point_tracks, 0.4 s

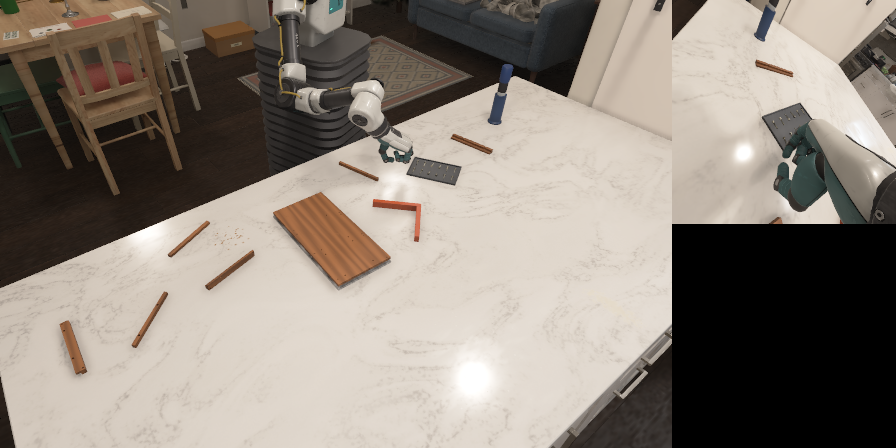R 178 -181 1393, 1 72 70, 99 -9 8, 0, tips 17 36 106, 18 59 108, 7 43 74, -10 40 65, -21 39 59. Base. Camera 832, -1 -74 -67
0: (398.2, 127.9, 1.309)
1: (391.3, 162.6, 1.392)
2: (398.0, 162.1, 1.393)
3: (0.017, 0.036, 0.106)
4: (0.018, 0.059, 0.108)
5: (0.007, 0.043, 0.074)
6: (-0.010, 0.040, 0.065)
7: (-0.021, 0.039, 0.059)
base: (0.000, 0.000, 0.000)

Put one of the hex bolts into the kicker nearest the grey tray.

0: (414.7, 127.6, 1.312)
1: (406.8, 162.2, 1.395)
2: (413.5, 162.9, 1.392)
3: (0.017, 0.035, 0.106)
5: (0.007, 0.043, 0.075)
6: (-0.010, 0.040, 0.066)
7: (-0.021, 0.039, 0.060)
